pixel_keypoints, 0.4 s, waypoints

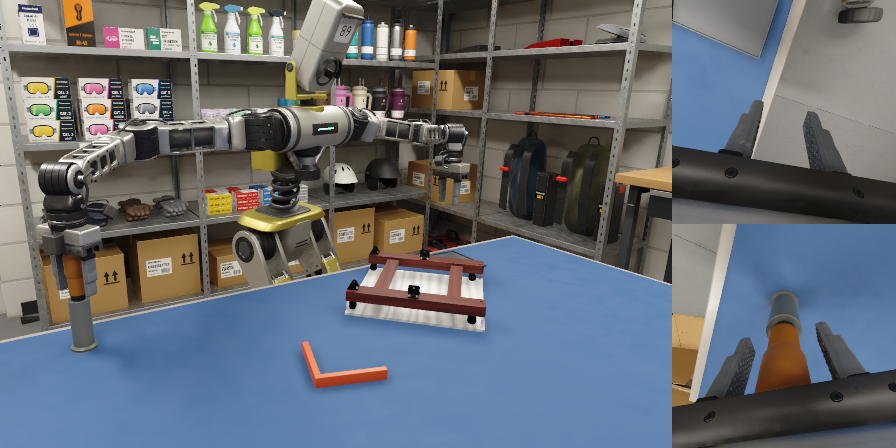R -498 119 969, -1 96 27, 92 11 -37, 64. L 360 -78 1617, -2 97 26, -61 -21 76, 42. Base. Camera 507, 1 -96 -26

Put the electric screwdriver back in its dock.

R229457486 L613407500
